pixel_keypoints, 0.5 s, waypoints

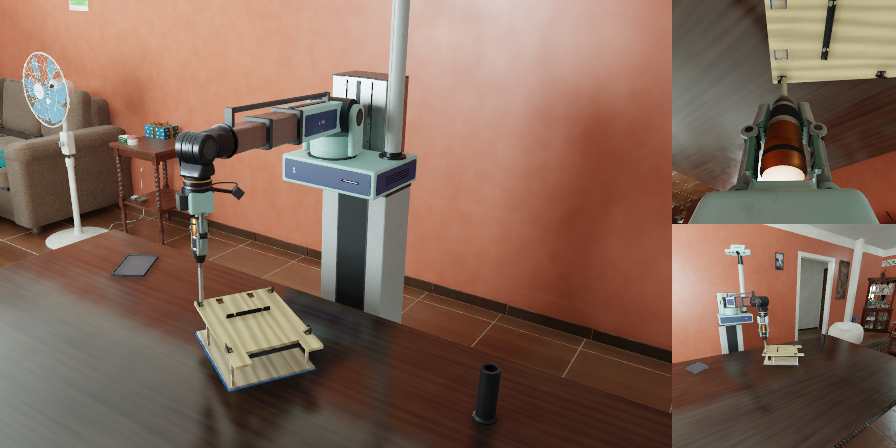R -314 50 1463, -3 95 30, 45 28 -85, 34. Base. Camera 792, 3 -94 -35

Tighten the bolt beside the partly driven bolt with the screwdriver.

R363429514362503498364506517 B500500500
